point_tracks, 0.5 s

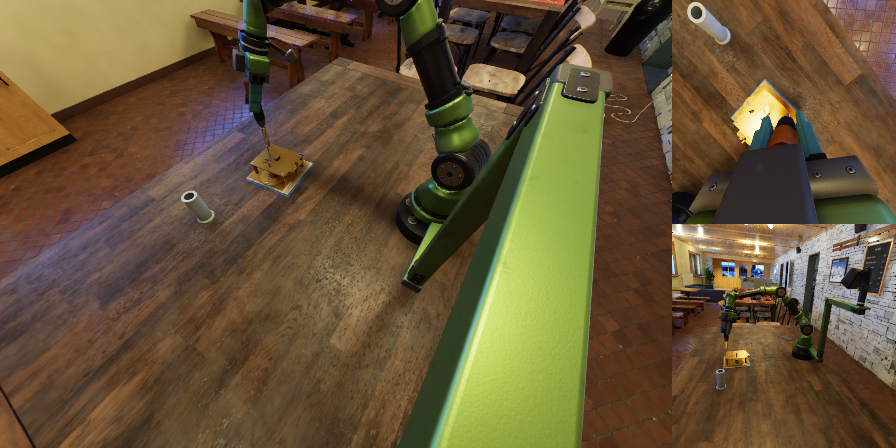R -230 -332 617, -30 64 70, -45 -75 49, 34. Camera 534, 0 -55 -83
0: (253.5, 51.0, 0.532)
1: (254.2, 107.3, 0.604)
2: (248.9, 97.9, 0.630)

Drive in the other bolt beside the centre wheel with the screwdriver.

0: (253.2, 48.2, 0.528)
1: (252.0, 102.3, 0.607)
2: (250.0, 98.7, 0.617)
